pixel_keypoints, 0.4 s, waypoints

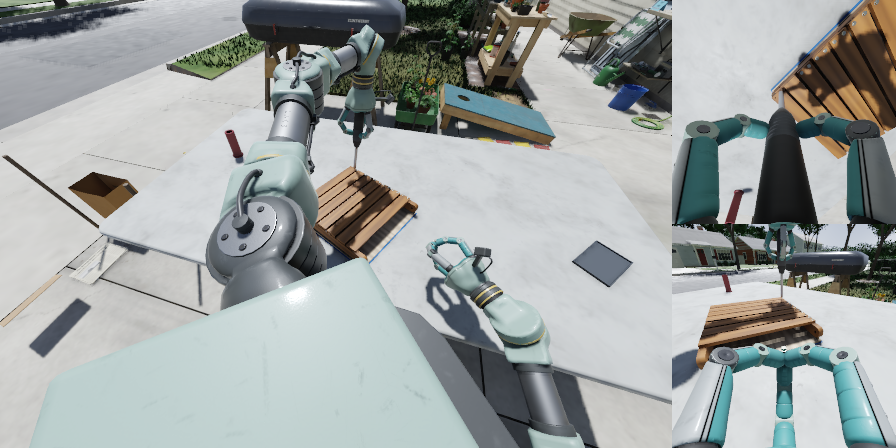R 254 51 589, -40 -61 68, 82 10 56, 0, tips 0 -7 133, 7 4 132, -6 4 133. L 72 -305 767, -3 65 76, 55 64 -54, 29, tips 0 22 132, 20 -14 132, -18 -10 132. Base. Head 67 50. Camera 1358, 0 -63 -77

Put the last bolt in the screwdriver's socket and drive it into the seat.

R631580500593527500597527500t500503499i493497494m505496496 L523318517522376520517369510t500497499i496503498m504502498 B500500500
